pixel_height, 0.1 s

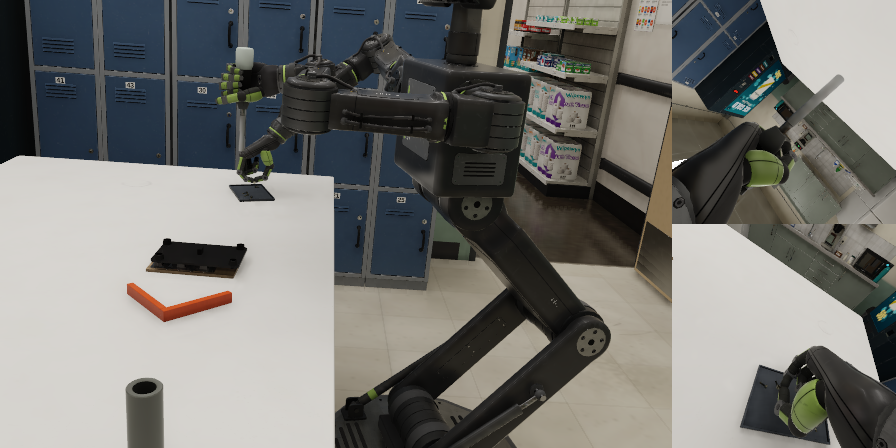R -189 471 1717, 2 98 -17, -99 0 -14, 0, tips 18 40 106, 20 53 107, 6 44 64, -10 42 58, -22 41 52. L -239 186 1384, -82 5 -57, 55 -17 -82, 0, tips 35 -65 102, 20 -37 69, 5 -36 69, -9 -31 66, -21 -29 65. Base. Camera 507, 2 31 95, 100 -7 0

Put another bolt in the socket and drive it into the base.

R252184038500500500500t500503499i500497499m500500500r500500500l500500500 L214090322500500499500t498496498i502492487m499493488r499489483l498489481 B500500500
